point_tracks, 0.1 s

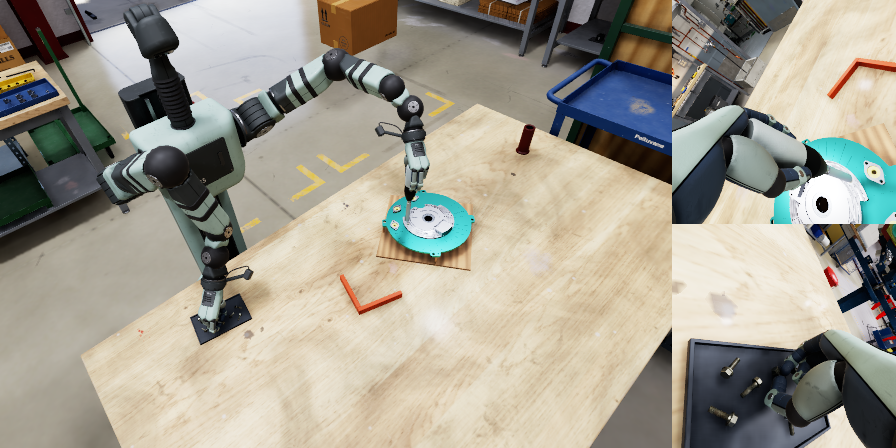R -315 273 1134, 6 69 72, -27 71 -65, 0, tips 15 32 89, 16 48 90, 5 37 61, -8 34 54. L 210 -113 1156, 1 73 69, -24 -67 71, 27, tips 14 -19 104, 20 -58 105, 6 -59 106, -8 -36 47. Base. Camera 983, -7 -69 -72
0: (207.3, 298.4, 1.047)
1: (221.5, 319.6, 1.141)
2: (218.2, 325.9, 1.128)
3: (0.015, 0.032, 0.089)
4: (0.016, 0.048, 0.090)
5: (0.005, 0.037, 0.061)
6: (-0.008, 0.034, 0.054)
10: (415.9, 145.8, 1.074)
11: (407.3, 177.5, 1.173)
12: (413.5, 187.6, 1.140)
13: (0.014, -0.019, 0.104)
14: (0.020, -0.058, 0.105)
15: (0.006, -0.059, 0.106)
16: (-0.008, -0.036, 0.047)
base: (0.000, 0.000, 0.000)

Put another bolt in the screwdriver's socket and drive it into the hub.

0: (207.4, 298.6, 1.047)
1: (221.6, 319.7, 1.141)
2: (218.2, 326.2, 1.127)
3: (0.015, 0.036, 0.088)
4: (0.016, 0.045, 0.088)
5: (0.005, 0.037, 0.058)
6: (-0.008, 0.034, 0.052)
10: (415.8, 145.4, 1.073)
11: (408.2, 178.8, 1.167)
12: (412.4, 185.6, 1.144)
13: (0.016, -0.049, 0.093)
14: (0.019, -0.045, 0.101)
15: (0.005, -0.043, 0.099)
